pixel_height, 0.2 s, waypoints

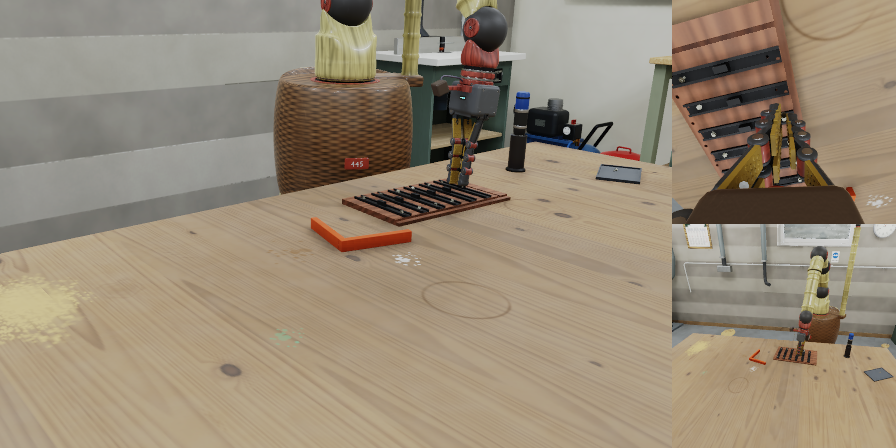R 252 323 1275, -9 99 -6, 44 -1 -90, 5. Base. Camera 389, 0 32 95, 100 -2 0

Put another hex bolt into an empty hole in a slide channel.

R464178055506500490498 B500500500
